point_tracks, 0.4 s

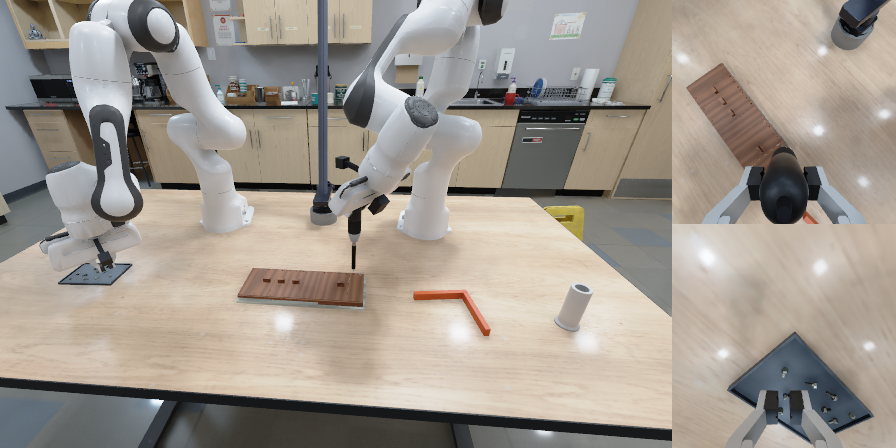R -634 115 868, 1 89 46, -71 33 -62, 9. L 47 -37 757, -37 58 73, 71 -34 62, 33. Camera 532, -1 -89 -46
0: (88.5, 226.3, 0.812)
1: (111.0, 262.5, 0.877)
2: (98.6, 266.9, 0.859)
10: (377.9, 173.0, 0.669)
11: (361.7, 204.3, 0.773)
12: (347.0, 211.0, 0.740)

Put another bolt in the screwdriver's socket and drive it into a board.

0: (90.1, 230.1, 0.819)
1: (112.5, 265.7, 0.884)
2: (100.1, 270.2, 0.865)
10: (377.8, 175.9, 0.672)
11: (357.4, 208.7, 0.766)
12: (351.5, 211.4, 0.752)
